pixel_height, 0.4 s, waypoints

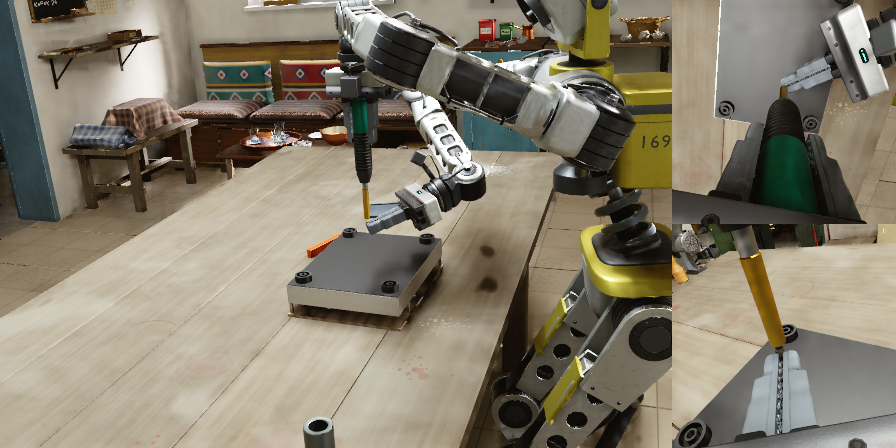R 35 496 1323, -92 29 -25, -26 0 96, 2. L 24 316 1320, 0 100 0, 90 0 -44, 31. Base. Camera 647, -3 34 94, 100 7 0

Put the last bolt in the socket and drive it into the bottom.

R373225151500500500499 L362136327500500500469 B500500500
